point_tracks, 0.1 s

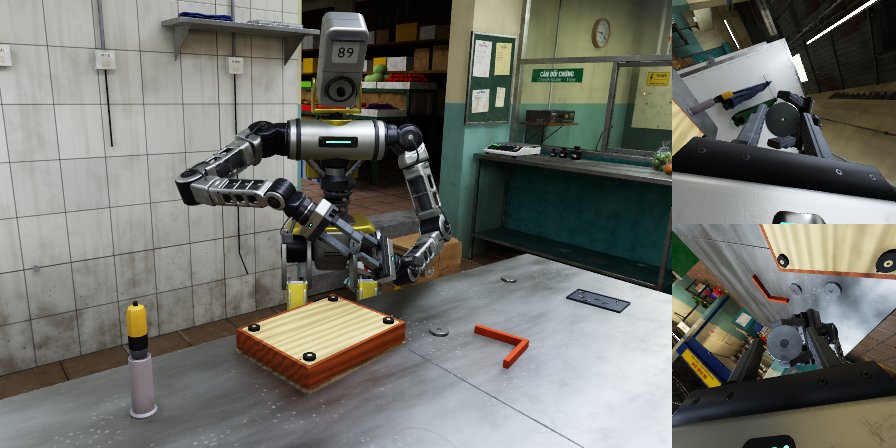R 36 49 1286, 81 58 6, -40 48 78, 60. L 60 53 1294, -60 -39 -70, -4 -86 51, 47. Base. Camera 587, 2 -97 -25
0: (309.3, 214.6, 1.278)
1: (357.1, 235.6, 1.254)
2: (343.0, 250.6, 1.317)
10: (385.8, 261.4, 1.378)
11: (358.9, 232.8, 1.311)
12: (360.5, 257.1, 1.277)
base: (0.000, 0.000, 0.000)

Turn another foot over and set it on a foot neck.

0: (309.1, 214.6, 1.278)
1: (353.2, 239.6, 1.269)
2: (346.2, 247.1, 1.301)
10: (385.8, 261.4, 1.378)
11: (359.0, 234.4, 1.308)
12: (360.3, 255.2, 1.279)
